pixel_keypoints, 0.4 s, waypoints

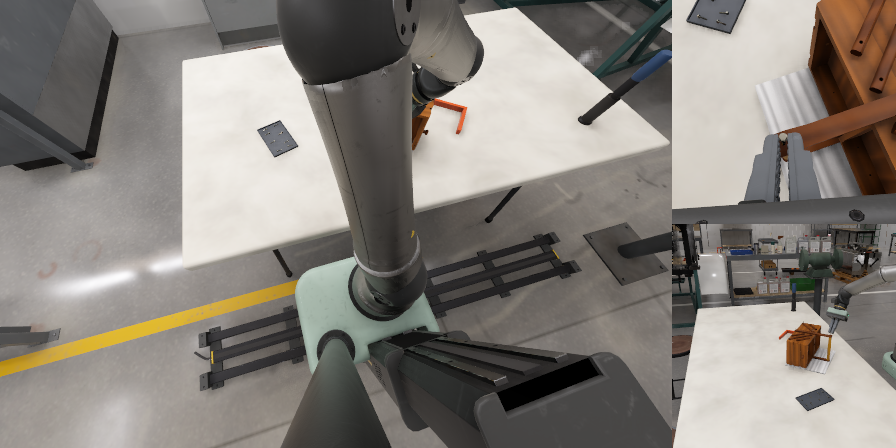R 124 -292 609, -46 3 89, 58 -75 32, 6. Base. Camera 626, 0 -40 -91

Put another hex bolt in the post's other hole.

R578304500543343502545337498 B500500500
